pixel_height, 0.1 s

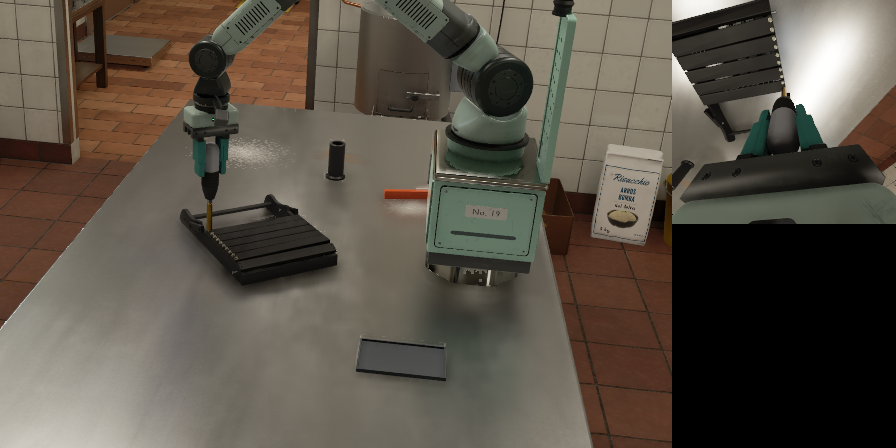R -205 696 1719, -1 100 0, -87 -1 -49, 34. Camera 874, 3 42 91, 100 -6 0

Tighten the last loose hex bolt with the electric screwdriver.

R210168175500500499466
